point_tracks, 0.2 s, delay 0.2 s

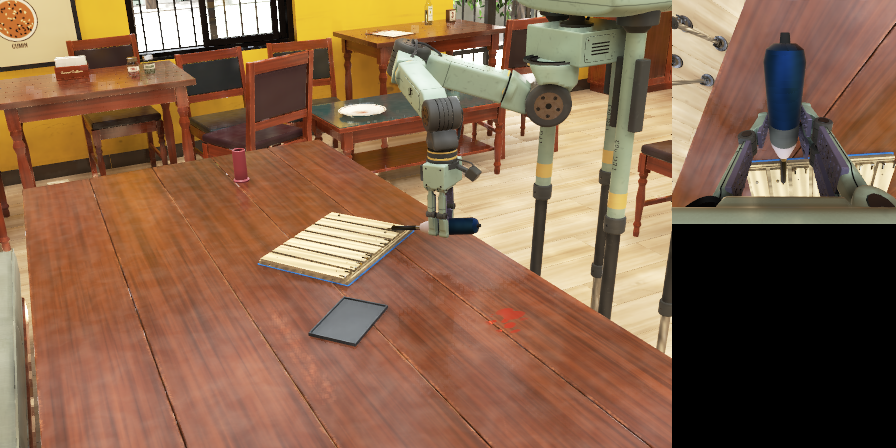R 237 1 1543, 8 93 36, -58 33 -74, 37. Base. Camera 690, -5 -92 -39
0: (441.7, 171.3, 1.500)
1: (448.9, 219.3, 1.564)
2: (436.8, 227.9, 1.522)
base: (0.000, 0.000, 0.000)

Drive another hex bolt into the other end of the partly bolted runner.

0: (394.4, 148.6, 1.529)
1: (415.0, 198.9, 1.555)
2: (402.7, 203.8, 1.531)
